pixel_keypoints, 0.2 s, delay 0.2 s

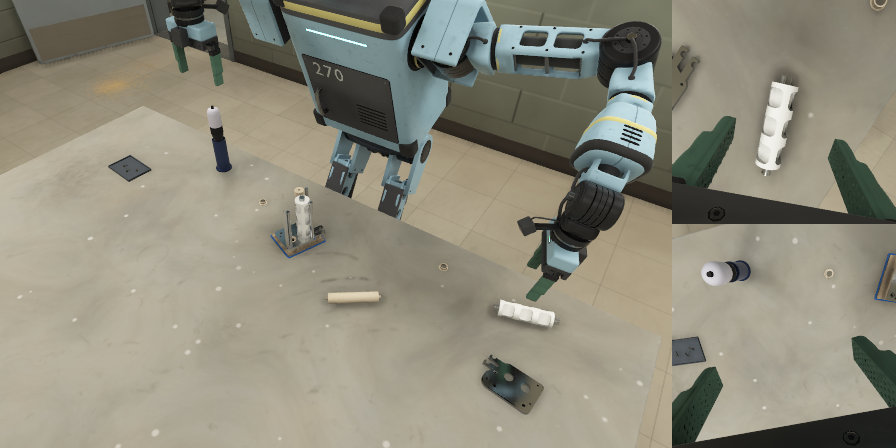R -320 -357 1119, 0 74 68, 81 39 -43, 110. L 401 110 958, -20 68 71, 31 -64 70, 79. Base. Camera 853, 0 -74 -67

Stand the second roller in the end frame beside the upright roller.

L717523507694556507693612503 B500500500
